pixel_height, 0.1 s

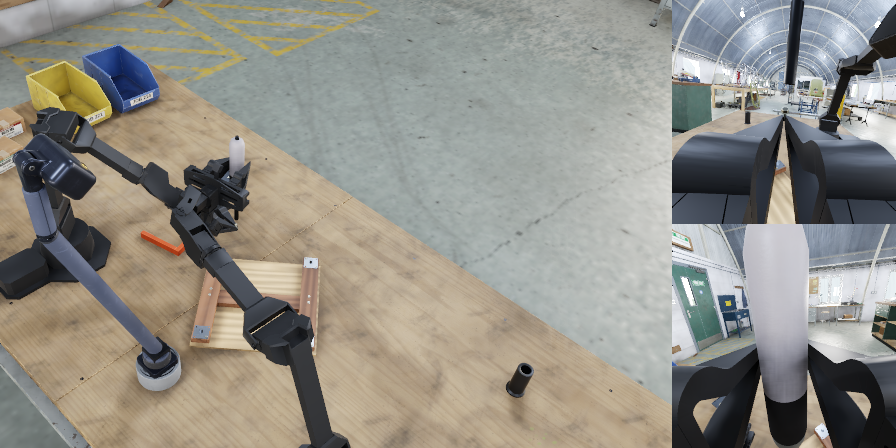R -117 889 1103, 48 -2 88, 88 1 -48, 32. L -134 1078 1096, 80 -14 -58, -59 -4 -80, 2. Camera 1339, 7 69 72, 99 -10 0

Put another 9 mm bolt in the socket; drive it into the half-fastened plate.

R240163450500500500489 L232224272500500500498
